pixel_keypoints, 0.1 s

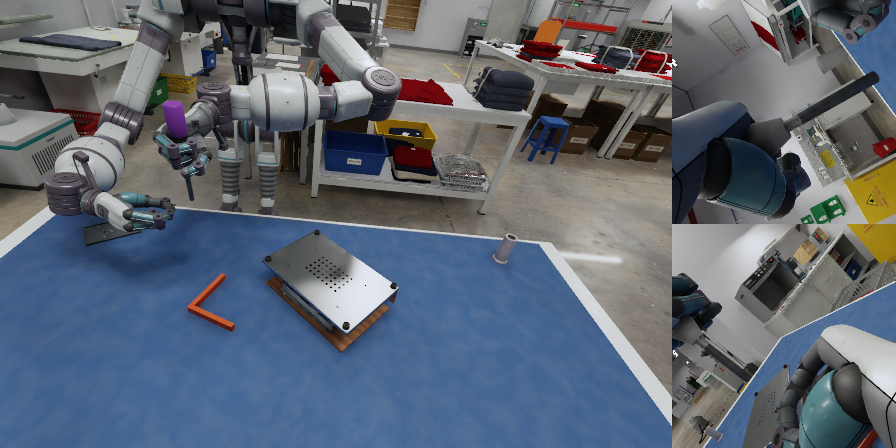R -390 -33 786, 87 -5 48, 42 57 -70, 0, tips 25 50 133, 28 65 135, 9 56 79. L -273 -117 626, 55 60 -58, 82 -27 50, 0, tips 48 -74 130, 29 -47 86, 8 -46 84. Base. Camera 1461, 10 -80 -60

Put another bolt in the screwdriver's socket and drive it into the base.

R294490506350478491351485490t500503498i500497498m500500500 L337370511359409513349412514t498496498i501490485m500490487 B500500500
